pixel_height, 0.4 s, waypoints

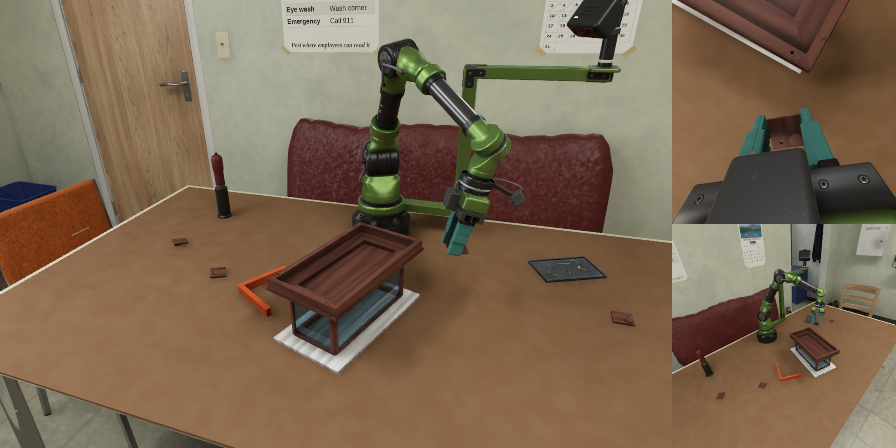R 226 470 866, -26 97 0, 0 0 100, 38. Camera 625, -1 43 90, 100 3 0

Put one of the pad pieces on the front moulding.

R432231175501534500462
